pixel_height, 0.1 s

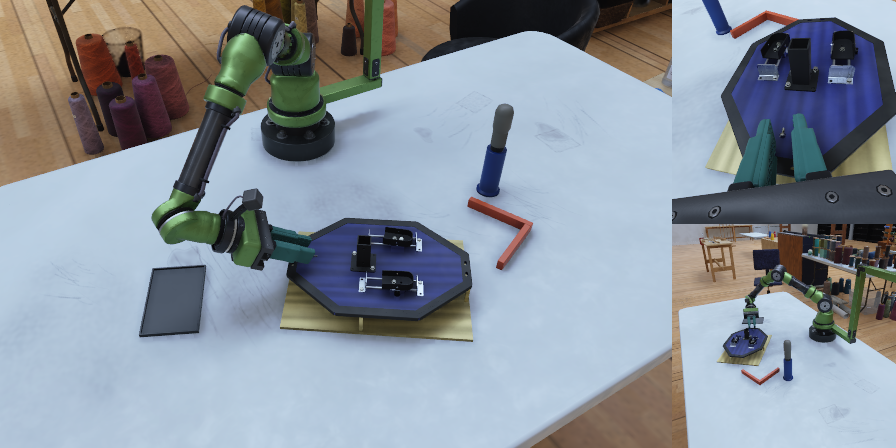R -61 693 682, 85 48 20, 23 -1 -97, 20. Camera 768, -1 68 73, 100 1 0

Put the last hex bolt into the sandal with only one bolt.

R302249073506511469500
